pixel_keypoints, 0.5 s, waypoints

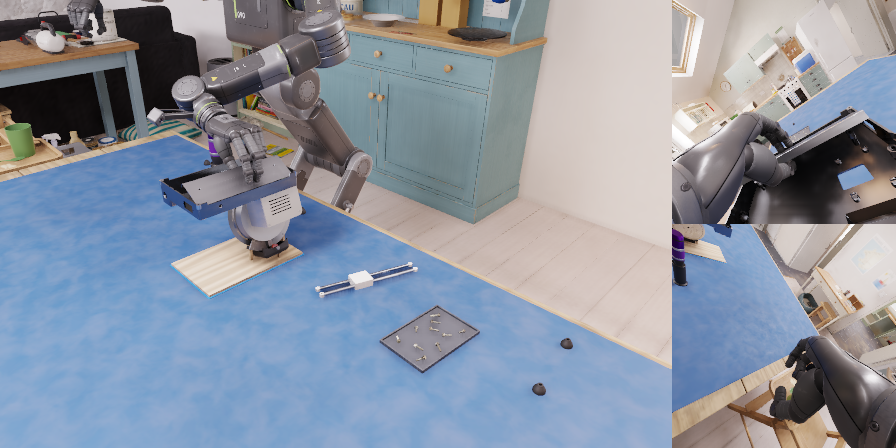R -690 -533 1564, 0 88 48, -18 48 -86, 19, tips 17 23 106, 17 71 108, 6 44 75, -10 41 66, -22 39 60. L -168 -87 1031, 35 93 6, -61 18 77, 19, tips 15 -30 125, 24 -64 125, 6 -63 125, -10 -41 66, -22 -39 59. Base. Camera 621, 0 -87 -49

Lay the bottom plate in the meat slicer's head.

R251155500263220498257224502t500500500i500500500m501500500l500500500 L388342501407434498415428502t499499500i500500499m501500499r500500500l500500500 B500500500
